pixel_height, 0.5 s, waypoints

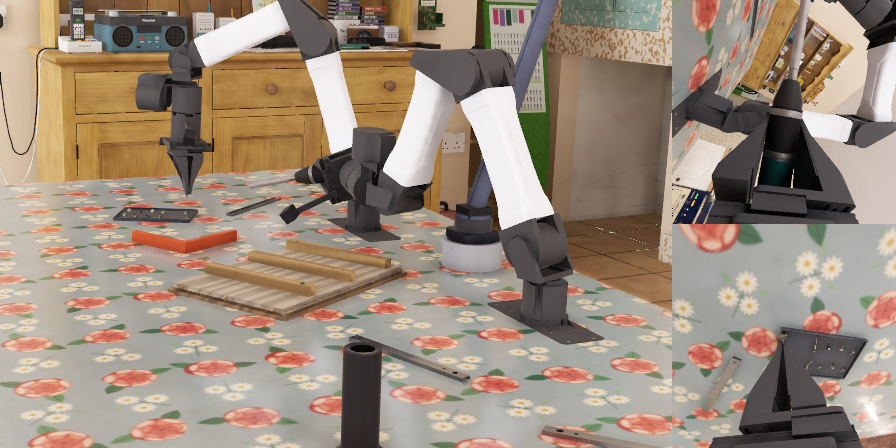R -272 409 2053, -4 100 -2, -94 -5 -32, 1. L -19 344 1913, -21 -4 98, -31 -95 -10, 34. Camera 473, 0 22 98, 100 -2 0

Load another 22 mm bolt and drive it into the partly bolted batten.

R214187081499437505499 L320172129500500500490
